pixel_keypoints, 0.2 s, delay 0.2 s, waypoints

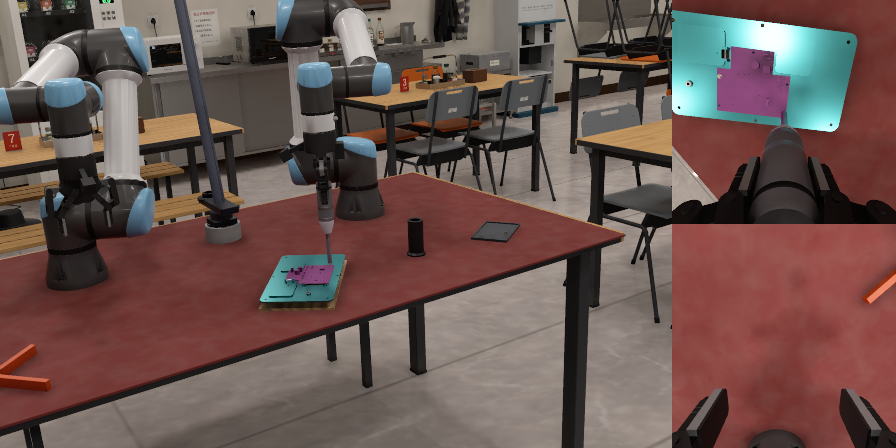R -517 1 1582, 6 95 30, -86 20 -47, 81. L -27 -70 1768, 8 95 29, -1 -29 96, 36. Camera 1427, -6 -95 -30

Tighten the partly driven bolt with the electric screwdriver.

R242415500275492500226507501 L484381501488452498487460504
